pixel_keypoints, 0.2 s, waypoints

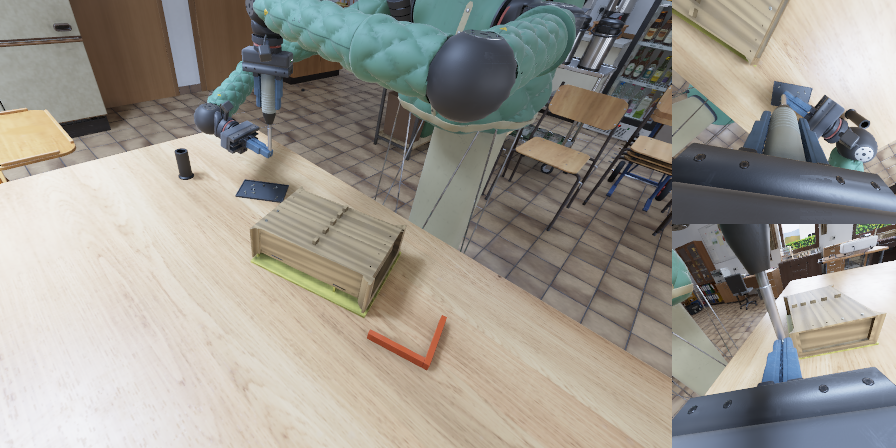R -192 -201 949, 84 51 -19, -47 52 -71, 2. L -170 -308 858, -10 78 61, -98 -17 5, 37. Base. Camera 621, 9 -77 -63

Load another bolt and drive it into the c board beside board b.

R398362499432390496430392502 L431242501424315504440321498
